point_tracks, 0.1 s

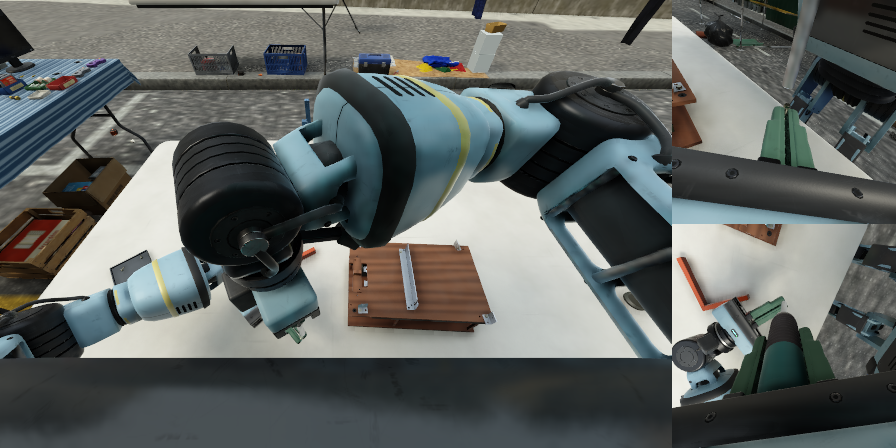R -63 108 322, 1 61 79, 51 68 -53, 32. L -73 217 472, 70 64 -31, -70 56 -44, 2. Base. Camera 609, 0 -62 -78
0: (267.8, 259.4, 0.227)
1: (280.9, 287.3, 0.336)
2: (296.6, 320.8, 0.309)
10: (260.7, 289.3, 0.509)
11: (293.4, 338.1, 0.467)
12: (302.1, 329.5, 0.477)
base: (0.000, 0.000, 0.000)

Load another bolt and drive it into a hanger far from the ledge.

0: (265.4, 263.9, 0.231)
1: (283.6, 299.8, 0.331)
2: (289.5, 312.5, 0.321)
10: (260.7, 289.4, 0.509)
11: (293.1, 338.4, 0.467)
12: (302.3, 329.3, 0.477)
